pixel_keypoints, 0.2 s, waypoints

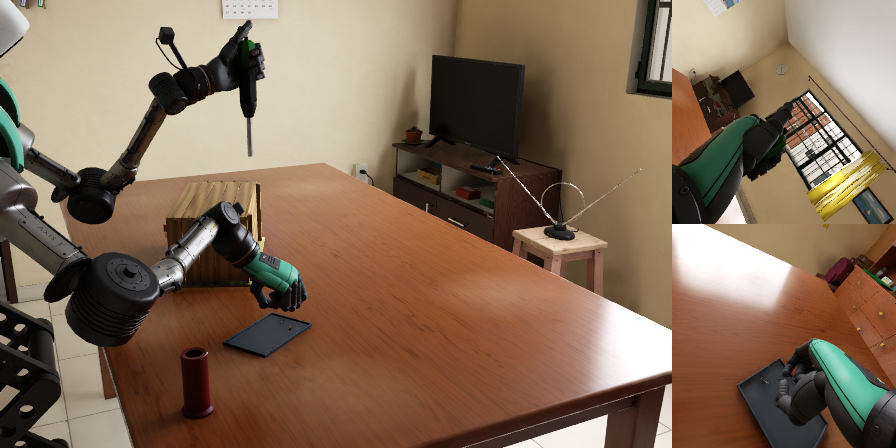R -103 164 1291, 1 88 47, 100 1 -3, 0, tips 18 36 106, 18 58 108, 7 43 73, -10 40 66, -21 39 59. L -126 -341 1355, 97 -19 -12, -2 44 -90, 0, tips 67 -95 79, 21 -37 82, 6 -28 70, -10 -29 70, -29 -44 76. Base. Camera 582, 0 -95 -30

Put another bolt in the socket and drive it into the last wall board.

R442550502t500501500i500500500m500500500r500500500l500500500 L385251469443234464444229464t497499501i500501496m500498496r500498496l500500499 B500500500
